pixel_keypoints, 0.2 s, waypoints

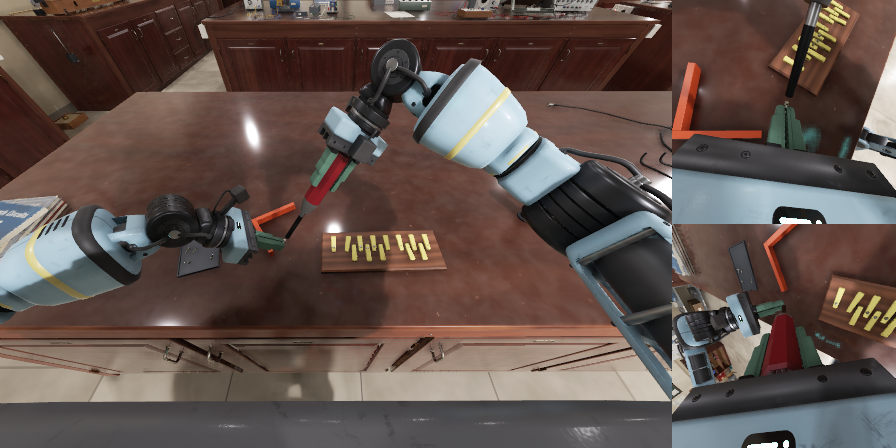R -21 -82 444, -55 69 48, 75 15 65, 33. L -134 46 527, 65 25 72, 38 71 -59, 2. Base. Head 0 50. Camera 509, 0 -64 -77

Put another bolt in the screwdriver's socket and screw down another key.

R525353498484433522492437474 L390508494442529499440523492
